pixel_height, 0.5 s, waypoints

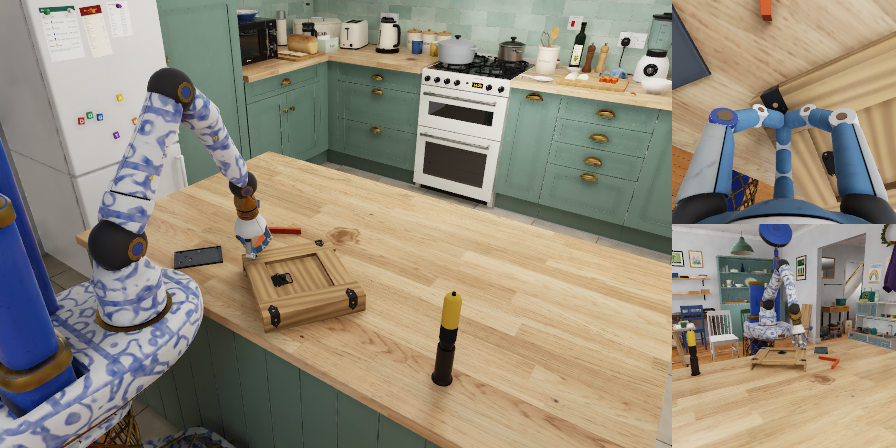R -242 797 1244, 1 98 20, 83 10 -55, 0, tips 0 -8 132, 7 4 132, -7 3 133. Base. Camera 868, 0 49 87, 100 0 0

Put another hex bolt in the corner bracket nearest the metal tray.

R255252065501500499500t500503498i497496497m504497497
